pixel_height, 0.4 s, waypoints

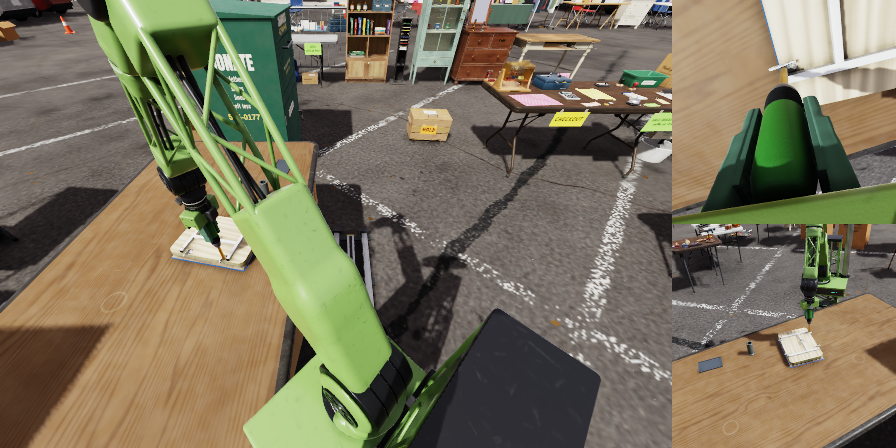R -408 624 566, -1 100 0, 20 0 98, 33. Base. Camera 790, 0 71 71, 100 0 0

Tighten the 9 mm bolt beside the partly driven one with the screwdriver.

R212236167500500500468
